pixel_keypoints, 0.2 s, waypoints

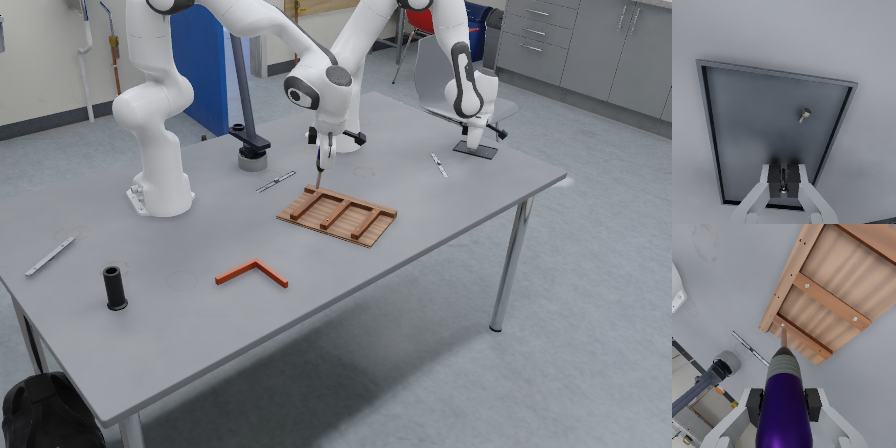R -33 -205 1762, -14 59 80, 2 81 -59, 35. L 512 -287 2287, -4 84 55, -33 50 -80, 5. Camera 986, 4 -84 -54

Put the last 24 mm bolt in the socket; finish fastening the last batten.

R493347500487387494488395505 L642340501636388499637382503
